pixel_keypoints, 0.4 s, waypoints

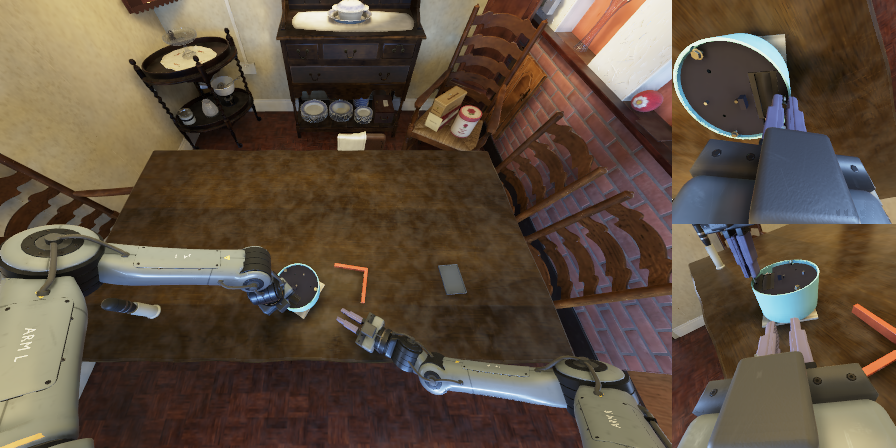R 23 295 717, -83 -31 46, 50 -76 41, 18. L -174 254 731, 0 47 88, -72 61 -33, 7. Base. Head 0 62. Camera 879, 0 -47 -88

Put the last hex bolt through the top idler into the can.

R540666500 L437604504444617506448612501
